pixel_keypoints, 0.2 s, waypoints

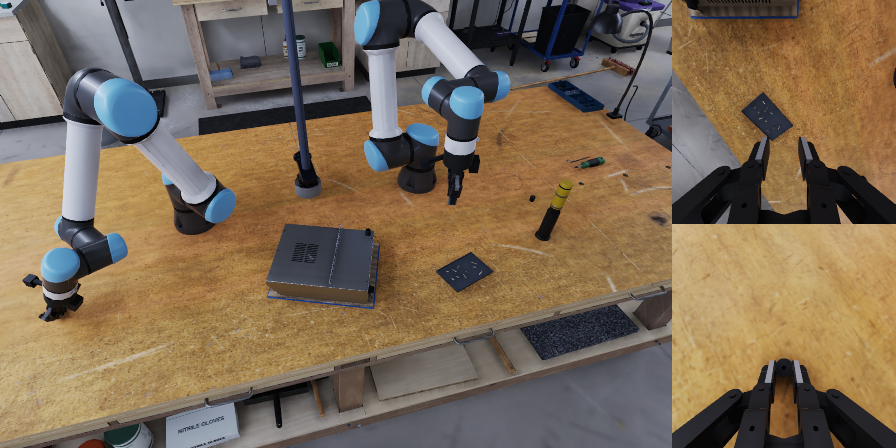R -783 245 1175, -46 54 70, 27 -67 70, 17. L 324 -85 1148, 7 73 68, 14 -68 71, 32. Camera 999, -2 -73 -69

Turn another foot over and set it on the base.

R226600500222633503230621497 L637395500631439501634457501
